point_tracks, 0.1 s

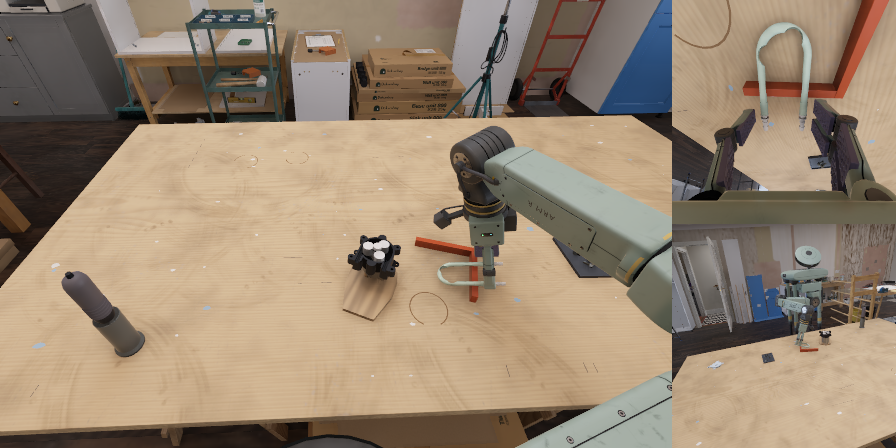R 296 81 642, 31 75 58, 26 -66 71, 72. Base. Camera 553, 0 -73 -68
0: (484.3, 217.5, 0.572)
1: (488.7, 283.0, 0.609)
2: (485.4, 247.7, 0.674)
base: (0.000, 0.000, 0.000)

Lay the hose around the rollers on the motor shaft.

0: (484.6, 220.4, 0.575)
1: (488.9, 285.4, 0.612)
2: (485.6, 250.1, 0.678)
